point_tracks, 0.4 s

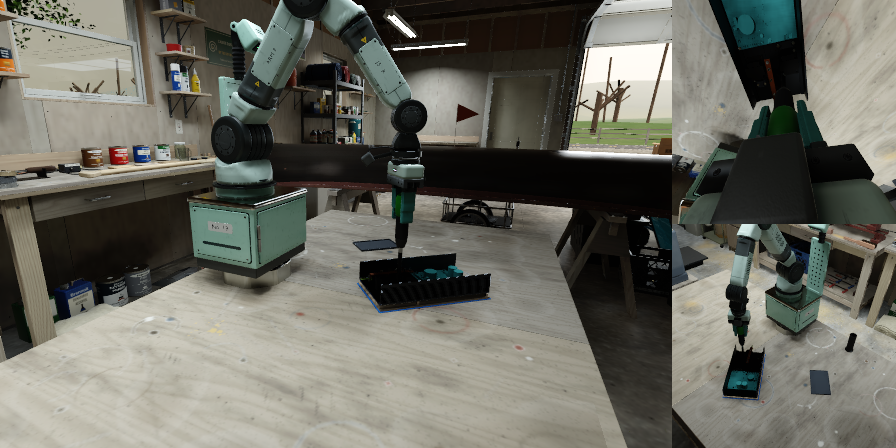R 156 -20 865, -1 96 26, 25 26 -93, 37. Camera 418, 1 -97 -26
0: (404.4, 163.4, 0.833)
1: (396.2, 211.9, 0.891)
2: (406.4, 217.6, 0.839)

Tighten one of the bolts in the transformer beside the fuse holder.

0: (404.7, 166.3, 0.835)
1: (399.6, 216.3, 0.876)
2: (403.4, 218.5, 0.857)
